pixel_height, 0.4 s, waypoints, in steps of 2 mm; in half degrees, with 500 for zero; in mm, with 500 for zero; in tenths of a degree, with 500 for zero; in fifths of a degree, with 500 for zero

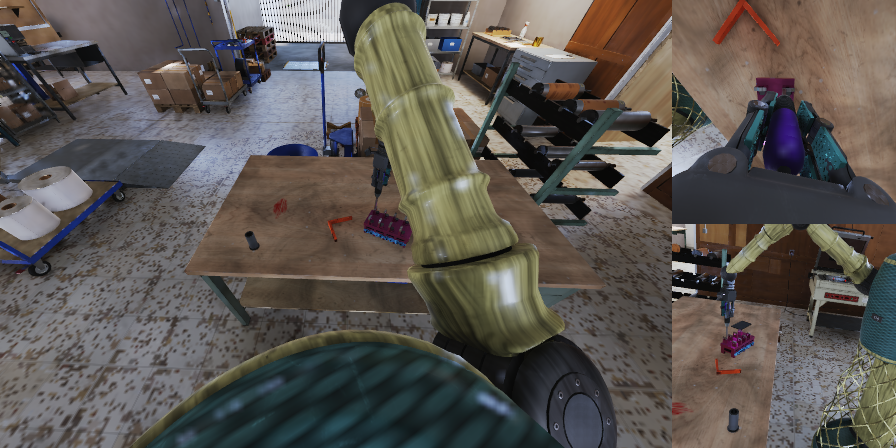R 191 591 802, -1 100 0, 69 1 72, 29. Base. Head -27 47. Camera 1618, 0 73 68, 100 0 0

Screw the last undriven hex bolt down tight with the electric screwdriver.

R379181513500500500485 B500500500
